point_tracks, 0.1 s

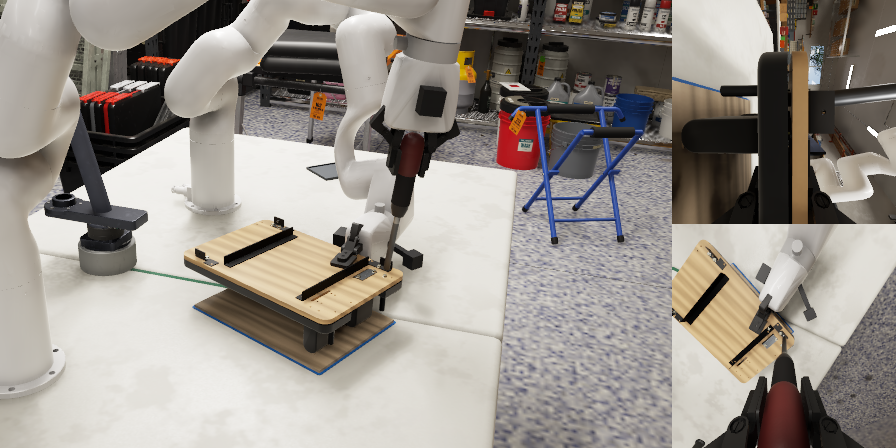R 107 -97 1032, -15 89 43, 98 6 20, 34. L 13 72 1143, -39 37 -85, 4 -91 -41, 24. Camera 610, 5 -91 -40
0: (424.3, 77.1, 0.981)
1: (390.4, 155.5, 1.027)
2: (425.1, 158.4, 1.038)
10: (368.7, 239.0, 1.244)
11: (343.7, 255.4, 1.134)
12: (342.5, 279.3, 1.152)

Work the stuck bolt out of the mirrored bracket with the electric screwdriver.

0: (424.0, 76.8, 0.986)
1: (401.8, 157.0, 1.031)
2: (415.1, 157.4, 1.038)
10: (366.4, 240.1, 1.242)
11: (340.9, 265.9, 1.138)
12: (340.4, 276.6, 1.147)
